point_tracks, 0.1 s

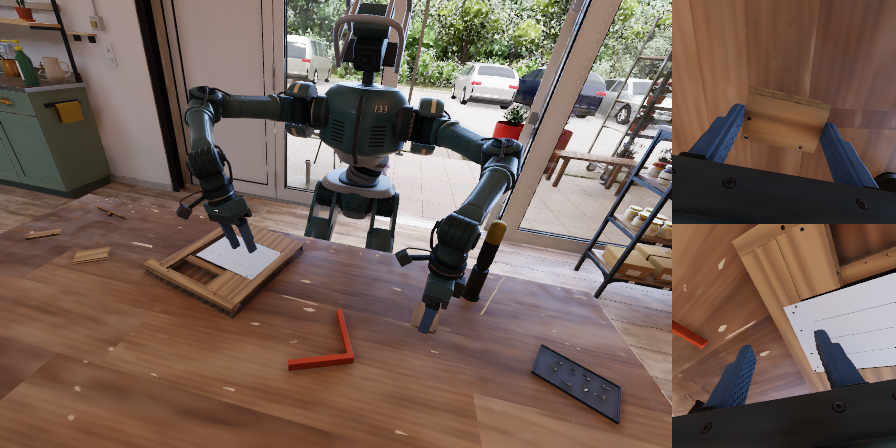R -226 51 742, 25 87 42, -77 -9 63, 60. L 198 194 664, -12 85 51, 39 -43 81, 76. Base. Camera 563, 8 -86 -51
0: (221.8, 199.5, 0.692)
1: (251.7, 246.3, 0.717)
2: (232.8, 242.0, 0.768)
10: (442.8, 269.6, 0.603)
11: (429.2, 298.3, 0.703)
12: (422.9, 328.1, 0.625)
base: (0.000, 0.000, 0.000)

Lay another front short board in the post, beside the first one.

0: (229.5, 187.4, 0.707)
1: (265.0, 229.4, 0.717)
2: (251.7, 229.4, 0.780)
10: (443.7, 248.3, 0.599)
11: (420.9, 278.2, 0.700)
12: (419.0, 305.1, 0.625)
